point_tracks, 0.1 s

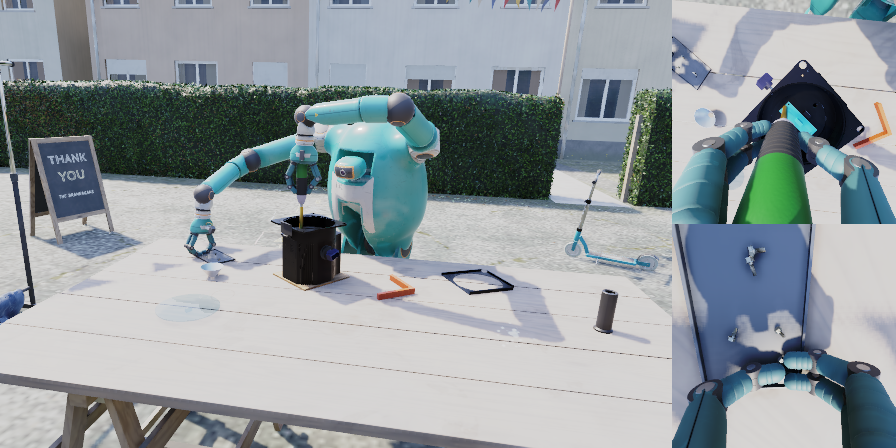R -510 119 1756, -11 98 19, -66 7 -75, 0, tips 0 -8 127, 12 8 128, -12 7 128. L -111 -114 1538, -7 96 27, 99 10 -10, 26, tips 0 21 144, 12 -22 146, -12 -22 146. Base. Camera 587, 3 -97 -26
0: (201.0, 223.6, 1.733)
1: (201.6, 254.4, 1.763)
2: (196.9, 255.1, 1.748)
3: (0.000, -0.008, 0.127)
4: (0.012, 0.008, 0.128)
5: (-0.012, 0.007, 0.128)
10: (303.1, 152.0, 1.506)
11: (308.2, 189.1, 1.536)
12: (294.4, 187.9, 1.540)
13: (0.000, 0.021, 0.144)
14: (0.012, -0.022, 0.146)
15: (-0.012, -0.022, 0.146)
base: (0.000, 0.000, 0.000)

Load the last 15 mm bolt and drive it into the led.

0: (201.0, 223.6, 1.733)
1: (201.7, 254.4, 1.764)
2: (197.0, 255.1, 1.748)
3: (0.000, -0.006, 0.127)
4: (0.012, 0.007, 0.129)
5: (-0.012, 0.008, 0.129)
10: (303.0, 151.8, 1.505)
11: (305.9, 188.7, 1.536)
12: (296.6, 187.9, 1.539)
13: (0.000, 0.003, 0.137)
14: (0.012, -0.005, 0.140)
15: (-0.012, -0.006, 0.140)
